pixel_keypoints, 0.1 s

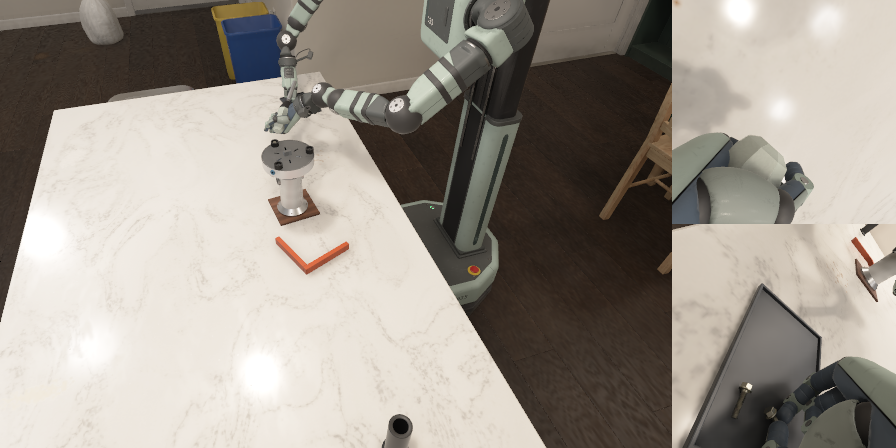R -156 -449 1675, -5 66 75, 12 75 -66, 0, tips 15 34 89, 16 47 90, 6 38 53, -8 36 47. L -217 -301 1367, -100 -4 -5, 7 -64 -76, 0, tips 31 -51 88, 17 -31 66, 5 -27 63, -7 -23 59. Base. Camera 1613, -1 -71 -70

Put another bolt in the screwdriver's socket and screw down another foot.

R456269501456311503456319499t501506496i501496498m500500500r500500500 L466349499426343500426351500t498489494i500494477m500489482r499489481
